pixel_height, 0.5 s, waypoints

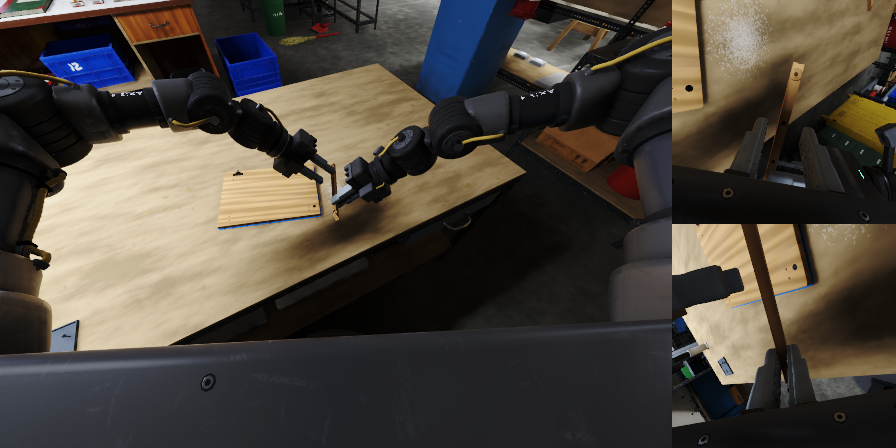R 5 442 355, -71 71 -3, 70 71 4, 9. L -30 424 430, 71 71 3, 71 -71 4, 33. Base. Camera 574, 0 84 54, 100 0 0

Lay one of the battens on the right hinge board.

R337200131500500500492 L330178131502499500489 B500500500
